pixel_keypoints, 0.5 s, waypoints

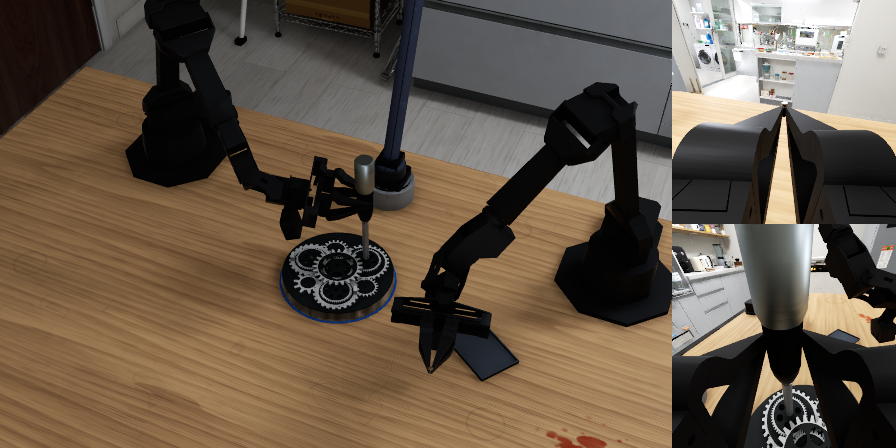R 51 -41 1595, 98 19 3, -11 67 -73, 29. L 139 208 1341, -23 73 -64, -97 -15 18, 2. Camera 1231, -1 -73 -68

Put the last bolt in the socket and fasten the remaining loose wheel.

R461445501529452499527477502 L606615500588709500600712500
